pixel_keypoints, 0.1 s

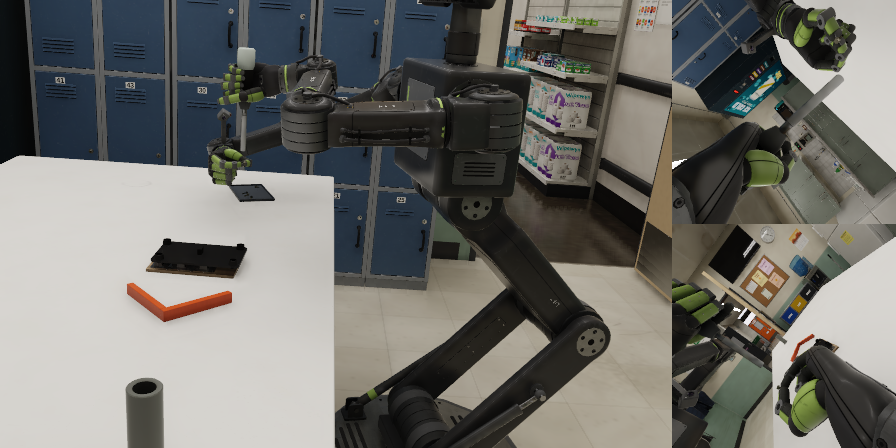R -206 -132 1497, 78 24 -58, -62 20 -76, 0, tips 18 40 106, 19 53 108, 7 45 64, -10 42 58, -22 41 52. L -249 -276 1372, -82 17 -54, 56 14 -82, 0, tips 35 -66 101, 20 -37 69, 6 -36 69, -9 -31 66, -21 -29 65. Base. Camera 507, 7 -95 -31

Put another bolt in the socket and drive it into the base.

R376401500412410495406412495t502504497i501497498r500500500l500500500 L431295500383301500379302500t498496498i502491487m500493488r499489484l498489481 B500500500
